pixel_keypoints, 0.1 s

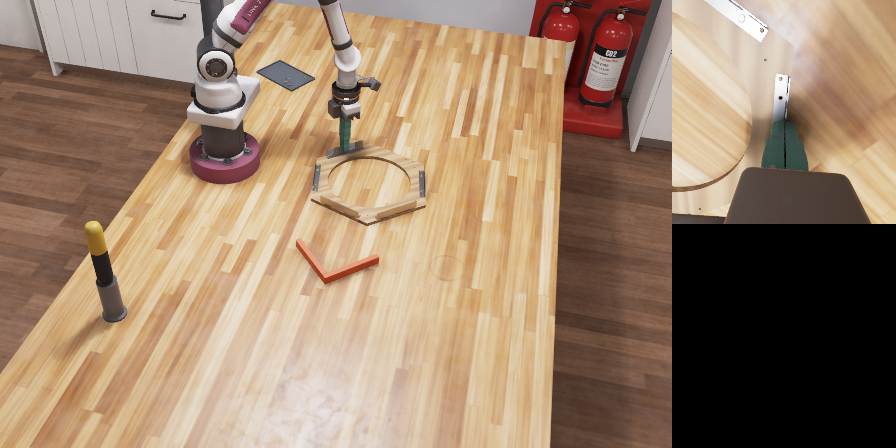R 21 -197 1850, -2 75 66, -44 -60 66, 0. Camera 1107, 2 -75 -66

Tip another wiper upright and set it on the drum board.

R509321500510386499505378502
